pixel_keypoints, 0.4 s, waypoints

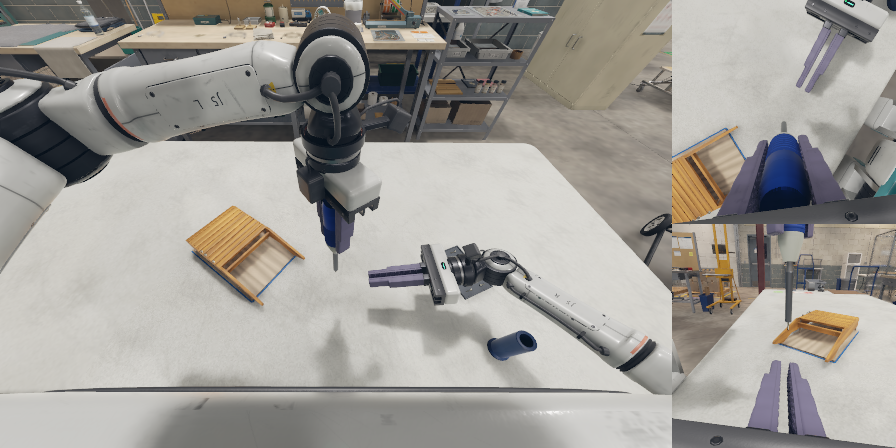R 89 128 525, -97 14 20, 4 -71 71, 9. L -2 22 399, 1 62 79, 57 65 -51, 37. Base. Head 0 52. Camera 610, 0 -62 -79

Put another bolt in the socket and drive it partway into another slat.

R609561487556583515556571537 L450436564464513576457503524 B500500500 E500501
